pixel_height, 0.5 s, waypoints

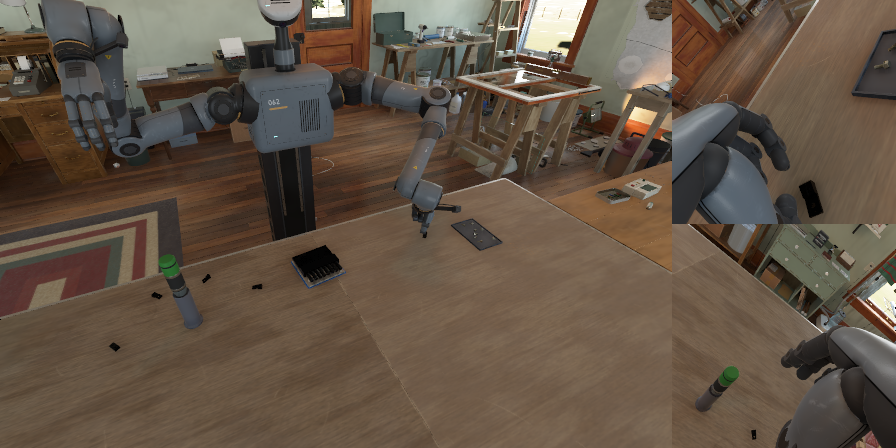R -482 254 672, 0 100 0, 38 0 -92, 96, tips 17 -13 122, 29 106 123, 6 107 125, -18 107 121. L 288 695 894, 0 100 0, -18 0 -98, 10, tips 18 -28 108, 26 -65 109, 6 -44 75, -13 -40 67. Base. Camera 722, -1 60 80, 100 2 0

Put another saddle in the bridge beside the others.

Rt500500500i500500500m500500500r500500500 L424230011500496500498t500499500i500501500m500500500r500500500 B500500500
